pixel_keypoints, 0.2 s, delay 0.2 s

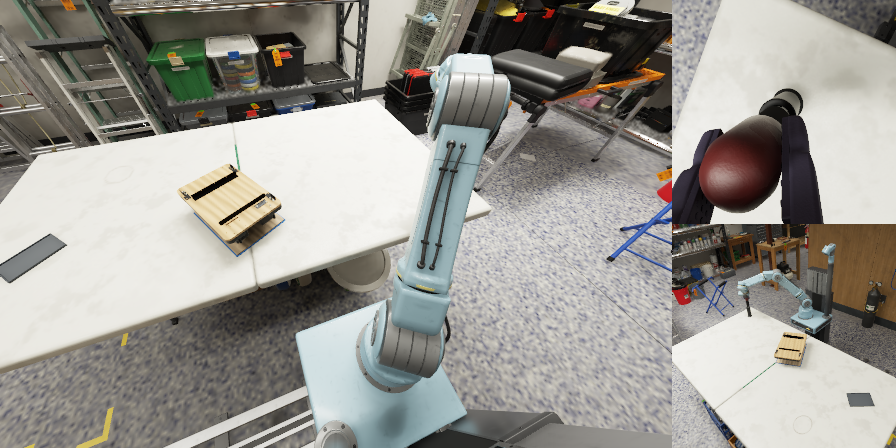R 380 -239 692, 40 75 52, -56 65 -51, 34. Base. Camera 608, 0 -62 -78

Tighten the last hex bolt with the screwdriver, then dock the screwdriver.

R615326505622380501619390508 B500500500
